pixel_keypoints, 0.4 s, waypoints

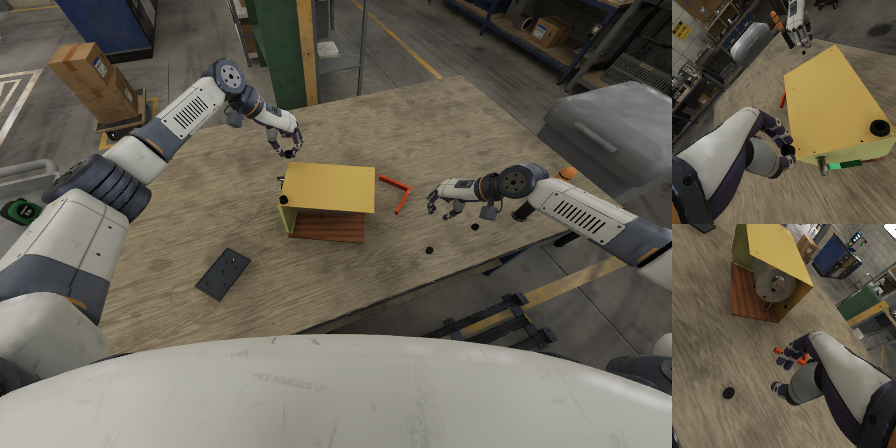R 300 -33 701, 0 53 85, -77 -54 34, 26, tips 15 26 125, 23 67 126, 7 67 126, -10 41 66, -21 39 59. L -138 -205 687, 0 53 85, -98 15 -10, 15, tips 15 -32 125, 24 -61 125, 6 -63 126, -10 -41 63, -22 -40 56. Base. Head 0 58. Camera 719, 0 -53 -85

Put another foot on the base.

R619440499608487501596476497t500500500r500500499l500500500 L448343533452398530458397527t500495499i500501500m500503499r500500499l500500500 B500500500
